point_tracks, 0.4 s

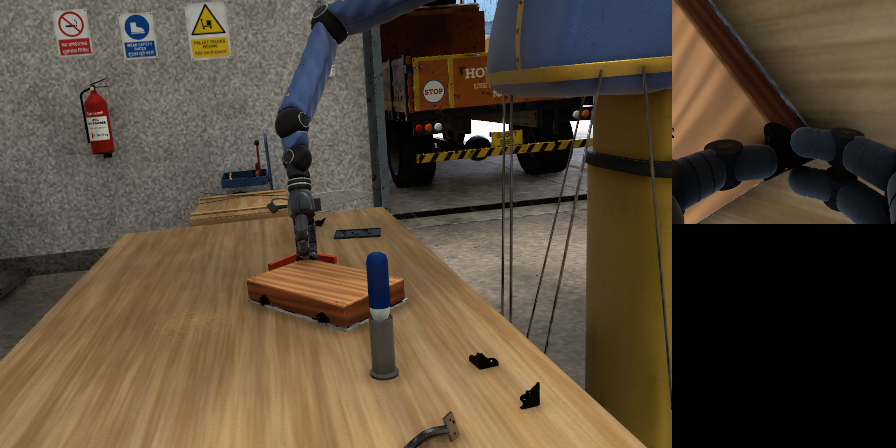R -74 90 1460, 10 98 -19, 3 19 98, 7, tips 0 -16 157, 15 14 160, -15 14 160. Base. Camera 1222, -8 -97 -23
0: (301.0, 212.1, 1.483)
1: (304.7, 258.3, 1.446)
2: (305.6, 259.7, 1.473)
3: (0.000, -0.016, 0.157)
4: (0.015, 0.014, 0.160)
5: (-0.015, 0.014, 0.160)
base: (0.000, 0.000, 0.000)

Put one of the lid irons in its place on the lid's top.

0: (300.9, 211.7, 1.483)
1: (304.8, 258.0, 1.449)
2: (305.6, 259.2, 1.471)
3: (0.000, -0.014, 0.157)
4: (0.015, 0.013, 0.159)
5: (-0.015, 0.012, 0.159)
